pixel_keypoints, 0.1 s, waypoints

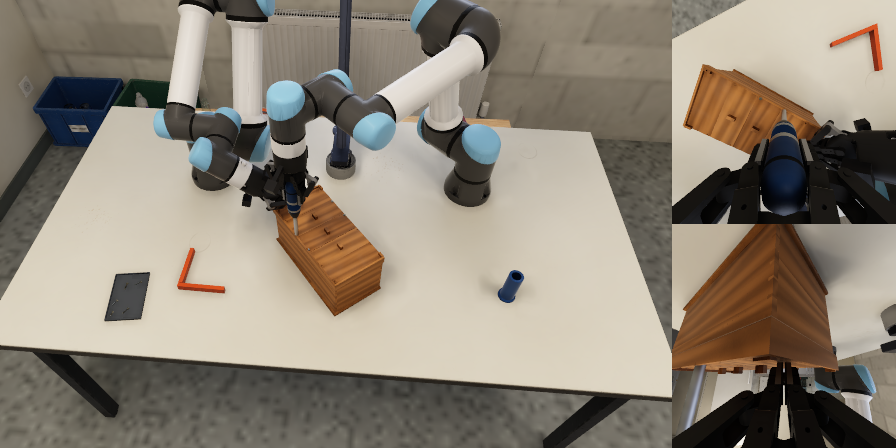R -120 -62 1364, 79 42 45, 5 -77 63, 2. L -104 -73 1196, -1 64 77, -89 -35 28, 34. Camera 1197, 0 -63 -78

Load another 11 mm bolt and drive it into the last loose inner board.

R419436501455468504456464500 L453396497449446496464456498
